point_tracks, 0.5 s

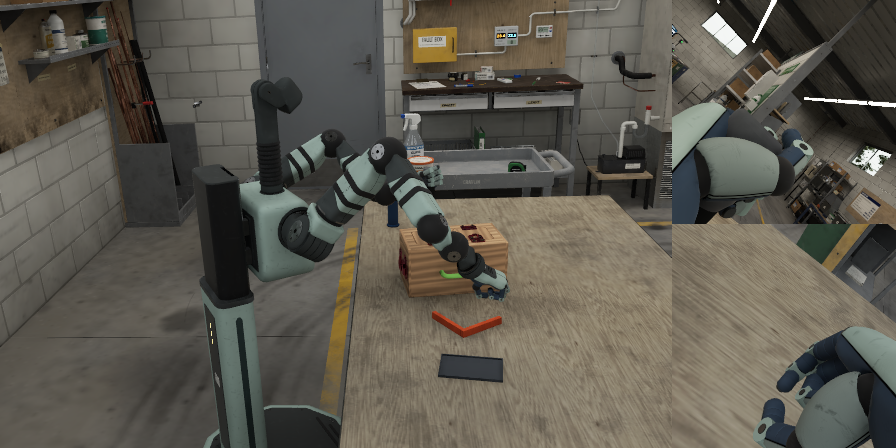R 374 182 1630, 7 79 60, 100 -2 -8, 2, tips 15 29 90, 15 51 92, 5 37 62, -8 34 56. L 279 -132 1850, 29 3 -96, -89 38 -26, 0, tips 33 -54 86, 17 -30 64, 5 -28 61, -7 -26 55. Base. Camera 892, -5 -94 -34
0: (493.1, 260.3, 1.558)
1: (484.7, 298.1, 1.631)
2: (494.1, 298.0, 1.629)
3: (0.015, 0.029, 0.090)
4: (0.015, 0.051, 0.092)
5: (0.005, 0.037, 0.062)
6: (-0.008, 0.034, 0.056)
10: (418.6, 176.4, 1.964)
11: (433.6, 176.1, 1.847)
12: (439.7, 173.5, 1.852)
13: (0.033, -0.054, 0.086)
14: (0.017, -0.030, 0.064)
15: (0.005, -0.028, 0.061)
16: (-0.007, -0.026, 0.055)
base: (0.000, 0.000, 0.000)

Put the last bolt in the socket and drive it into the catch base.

0: (493.5, 260.5, 1.558)
1: (485.0, 298.2, 1.631)
2: (494.4, 298.1, 1.629)
10: (418.9, 176.4, 1.964)
11: (433.9, 176.0, 1.847)
12: (440.1, 173.4, 1.852)
13: (0.028, -0.063, 0.080)
14: (0.017, -0.036, 0.043)
15: (0.005, -0.038, 0.045)
16: (-0.008, -0.036, 0.041)
